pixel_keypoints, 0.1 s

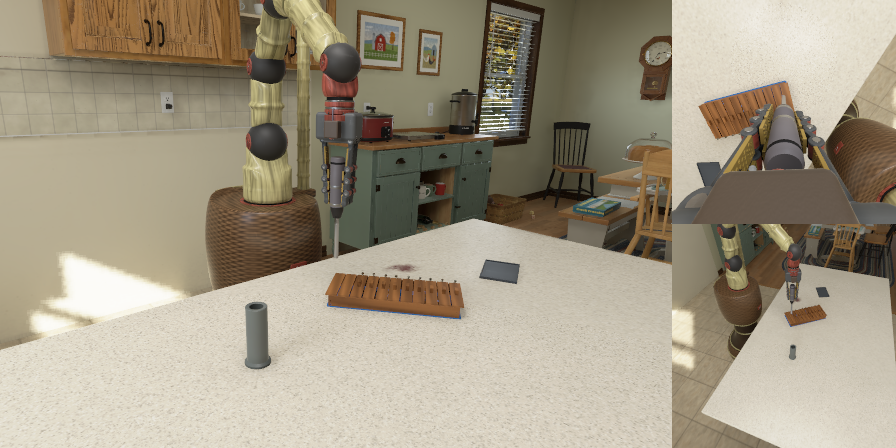R 4 -64 1043, -2 97 26, -92 -12 36, 32. Base. Camera 474, 2 -96 -27

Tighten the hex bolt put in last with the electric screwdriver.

R513379547515457553507457540
